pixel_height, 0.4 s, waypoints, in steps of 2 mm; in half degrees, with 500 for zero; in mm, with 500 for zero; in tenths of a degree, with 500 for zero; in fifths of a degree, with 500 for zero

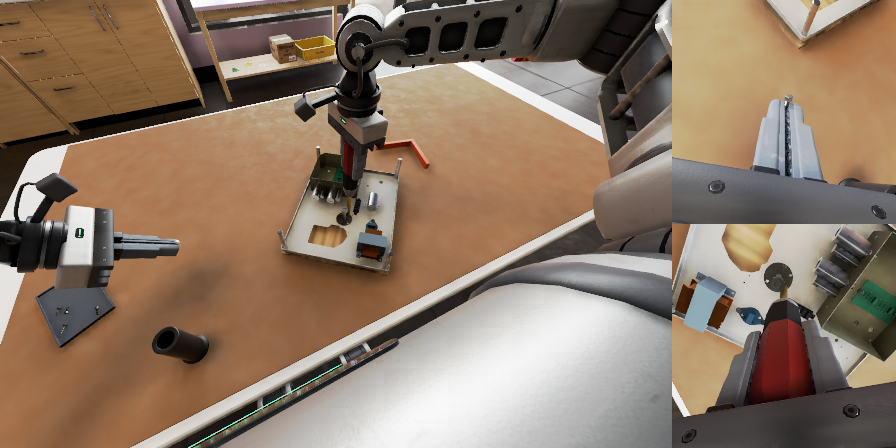R 32 313 368, -1 100 0, -50 0 87, 31. L -286 347 202, 64 68 36, 50 0 -87, 2. Base. Head -25 54. Camera 1250, 0 81 59, 100 0 0

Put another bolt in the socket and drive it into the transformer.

R351170464500500501469 L168246451500500500498 B500500500 E501500
